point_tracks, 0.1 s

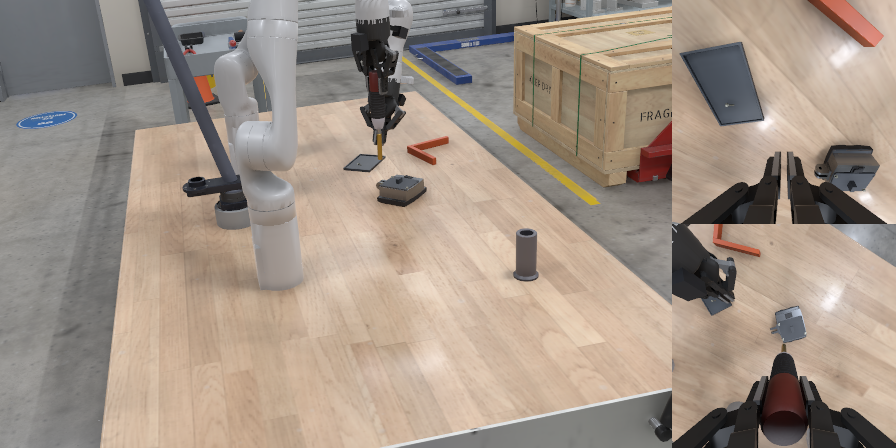R 93 -324 1802, 8 91 41, 63 27 -73, 33. L 114 -229 2047, -10 98 14, 83 17 -54, 6. Camera 753, -9 -91 -41
0: (372.3, 28.2, 1.753)
1: (368.0, 79.6, 1.822)
2: (383.6, 82.9, 1.783)
10: (384.1, 88.0, 2.030)
11: (383.2, 135.2, 2.040)
12: (374.5, 134.1, 2.054)

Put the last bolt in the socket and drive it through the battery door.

0: (372.2, 27.7, 1.752)
1: (369.3, 79.4, 1.818)
2: (382.2, 82.1, 1.786)
10: (379.6, 88.3, 2.032)
11: (381.0, 135.4, 2.051)
12: (370.7, 134.4, 2.060)
